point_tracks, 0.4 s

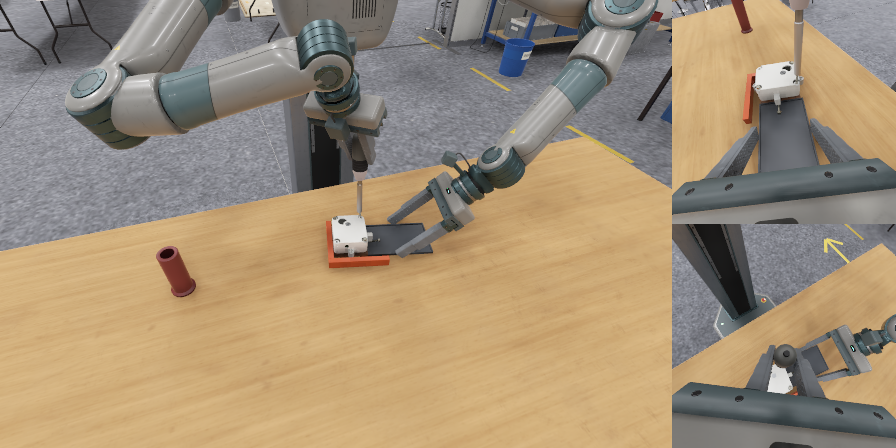R 51 -141 706, 26 33 91, 89 27 -35, 32. L 144 25 806, -71 54 45, -7 -69 72, 96. Base. Camera 589, 0 -73 -69
0: (346.8, 117.9, 0.597)
1: (348.6, 151.1, 0.715)
2: (372.3, 156.3, 0.696)
10: (440.8, 204.5, 0.752)
11: (392.3, 217.0, 0.848)
12: (402.3, 252.4, 0.764)
base: (0.000, 0.000, 0.000)

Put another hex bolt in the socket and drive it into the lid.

0: (354.5, 120.8, 0.592)
1: (355.2, 153.2, 0.709)
2: (374.6, 158.3, 0.695)
10: (437.9, 205.3, 0.753)
11: (389.8, 218.4, 0.844)
12: (398.1, 250.7, 0.768)
